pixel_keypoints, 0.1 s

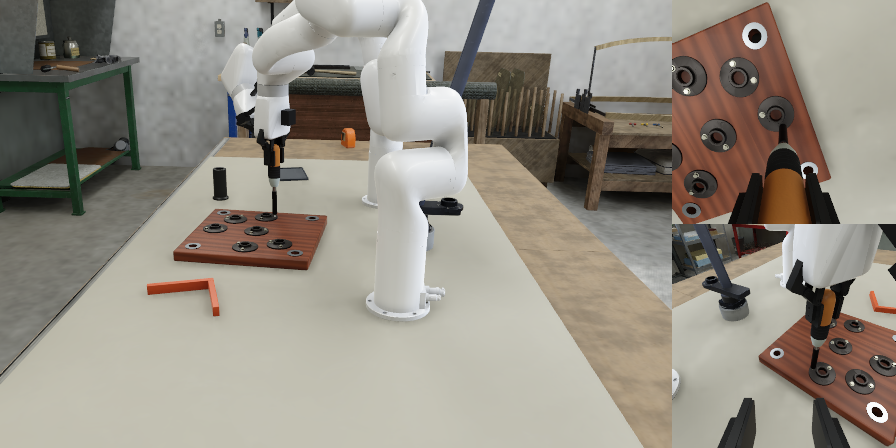R -196 -260 1723, 45 71 -54, -86 18 -47, 42. L -157 -176 1552, -2 93 36, 48 -30 83, 31. Camera 565, 2 -94 -34

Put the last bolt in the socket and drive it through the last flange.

R414322500439359499421362501 L437327501442396498434400504
